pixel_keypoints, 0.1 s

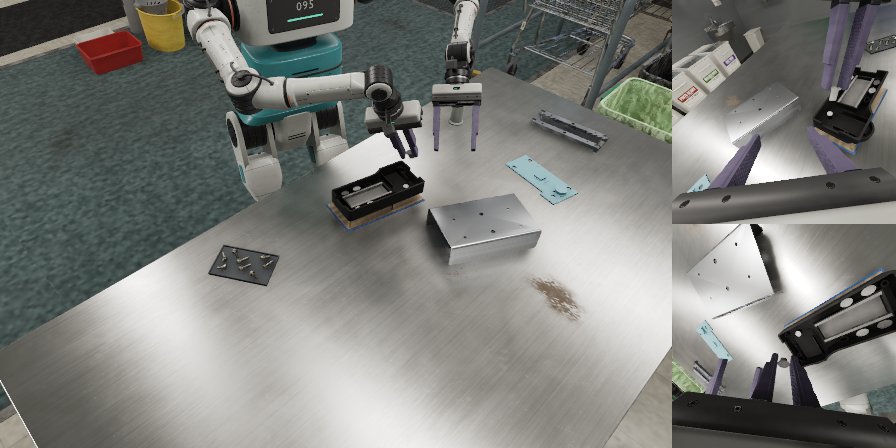R 187 -186 1368, 36 47 80, -92 6 38, 22. L 318 -208 1422, -7 99 -11, -96 -3 27, 85. Base. Camera 1745, 1 -71 -70

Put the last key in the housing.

R553348503567394506554398499 L635320502614387503658386511
